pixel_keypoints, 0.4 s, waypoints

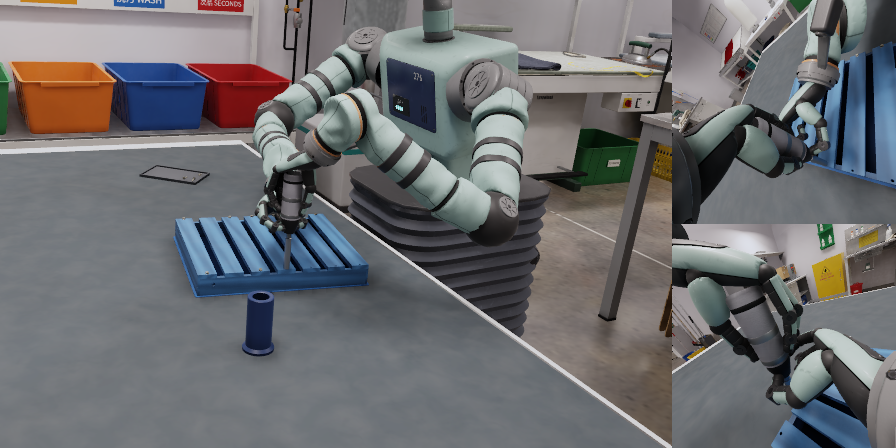R -77 13 1264, 51 68 -53, -80 14 -59, 10, tips 15 23 90, 18 55 92, 6 38 53. L -77 -28 1255, -10 93 35, 92 22 -33, 26, tips 12 -18 104, 20 -56 105, 5 -57 105. Base. Camera 567, 9 -93 -35

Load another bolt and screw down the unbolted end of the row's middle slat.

R422442499459509497450511502t503510497i499485492m500500500 L459376500463481502446475498t501476492i498513496m499513495 B500500500
